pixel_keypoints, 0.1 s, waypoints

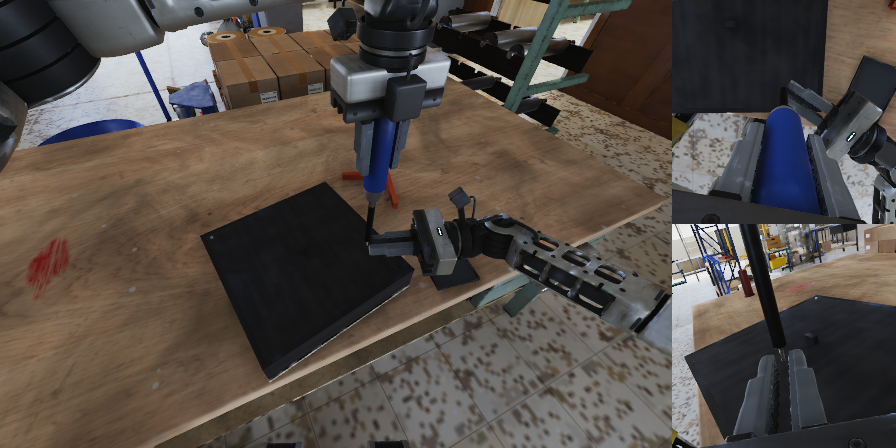R 69 37 494, -99 8 7, -1 -75 67, 10. L 54 -82 365, 0 67 75, 94 -26 23, 31. Base. Head -1 48. Camera 1275, 0 -67 -75

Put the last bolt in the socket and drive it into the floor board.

R646518492578538488574514496 L556229465549389464534394483 B500500500 E496500
